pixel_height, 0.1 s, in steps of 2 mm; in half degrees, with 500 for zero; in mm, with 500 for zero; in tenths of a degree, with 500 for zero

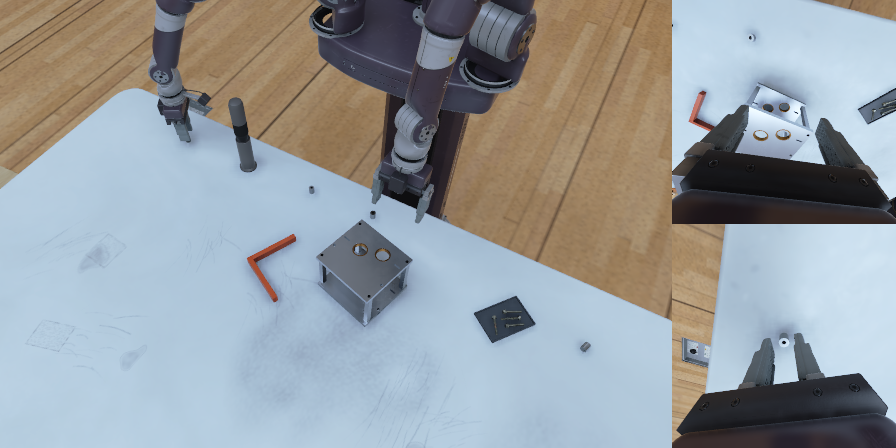R -435 1067 1084, 2 100 0, 2 0 -100, 30. L 131 909 695, -7 99 -12, 86 0 -50, 94. Base. Camera 1863, 0 81 58, 100 0 0

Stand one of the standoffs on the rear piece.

R185133393500500500500 L397205477500500500500 B500500500
